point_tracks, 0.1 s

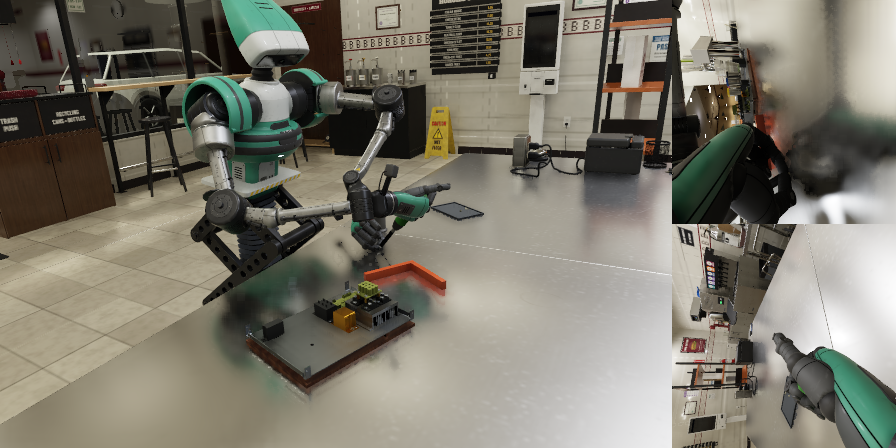R 220 -97 1219, 35 -51 79, 86 50 -6, 0, tips 66 95 80, 22 43 75, 5 41 74, -12 39 73, -29 45 75. L 121 65 1271, 68 71 -17, 52 -31 80, 0, tips 18 -39 106, 19 -51 108, 7 -45 65, -10 -42 58, -21 -41 53. Base. Camera 484, -6 -94 -32
0: (411.6, 207.4, 1.124)
1: (418.6, 182.6, 1.219)
2: (425.5, 186.5, 1.218)
3: (0.066, 0.095, 0.080)
4: (0.022, 0.043, 0.075)
5: (0.005, 0.041, 0.074)
6: (-0.012, 0.039, 0.073)
7: (-0.029, 0.045, 0.075)
10: (349.6, 215.5, 1.291)
11: (382.5, 246.4, 1.279)
12: (379.2, 249.0, 1.263)
13: (0.018, -0.039, 0.106)
14: (0.019, -0.051, 0.108)
15: (0.007, -0.045, 0.065)
16: (-0.010, -0.042, 0.058)
17: (-0.021, -0.041, 0.053)
base: (0.000, 0.000, 0.000)

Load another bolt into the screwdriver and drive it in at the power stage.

0: (409.4, 209.2, 1.132)
1: (416.6, 184.6, 1.227)
2: (423.4, 188.5, 1.226)
3: (0.064, 0.095, 0.080)
4: (0.022, 0.044, 0.072)
5: (0.005, 0.042, 0.070)
6: (-0.012, 0.041, 0.071)
7: (-0.029, 0.045, 0.074)
10: (349.8, 215.3, 1.290)
11: (382.9, 246.0, 1.278)
12: (379.5, 248.7, 1.262)
13: (0.018, -0.041, 0.105)
14: (0.020, -0.047, 0.105)
15: (0.007, -0.044, 0.066)
16: (-0.011, -0.042, 0.058)
17: (-0.021, -0.040, 0.053)
